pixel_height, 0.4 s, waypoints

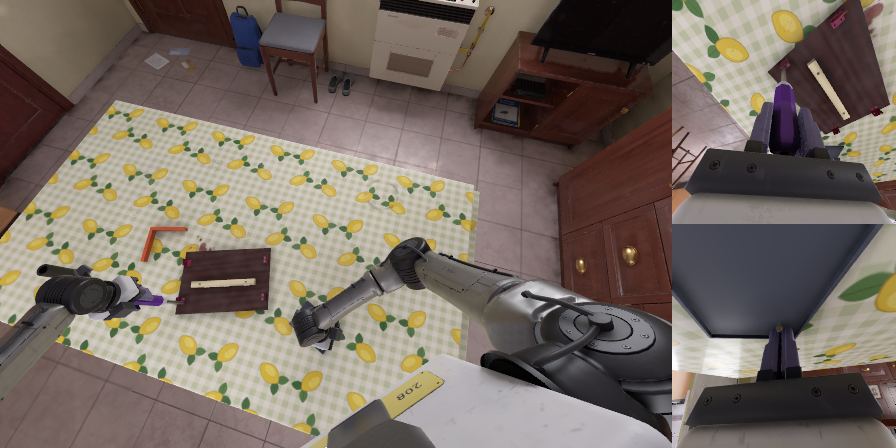R -1 851 -45, 42 90 -11, 27 0 96, 2. L -523 669 45, -1 100 1, 74 0 68, 29. Base. Camera 873, 0 93 36, 100 0 0

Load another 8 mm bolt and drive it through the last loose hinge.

R335331021500500500499 L140299200500500500471 B500500500
